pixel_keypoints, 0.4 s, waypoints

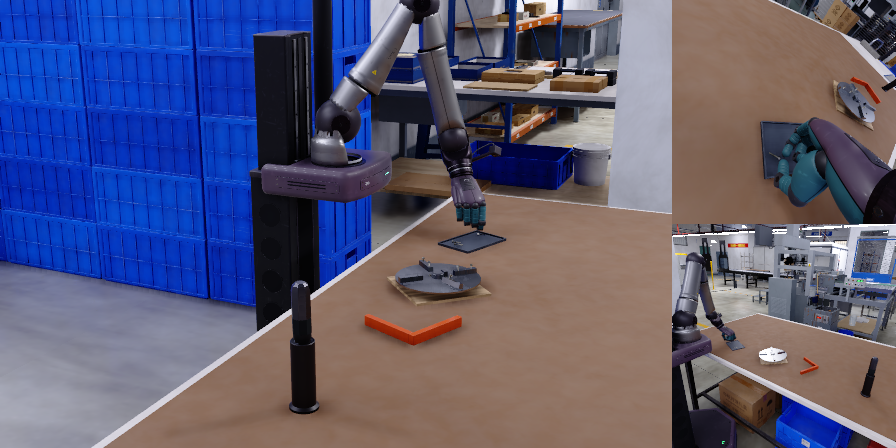R 354 13 2245, 10 92 38, 16 36 -92, 0, tips 17 37 106, 18 57 108, 7 43 75, -10 40 66, -21 39 59. Base. Camera 682, -1 -96 -29

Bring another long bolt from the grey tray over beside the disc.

R636443501637506502640512499t500500500i500500500m500500500r500500500l500500500 B500500500
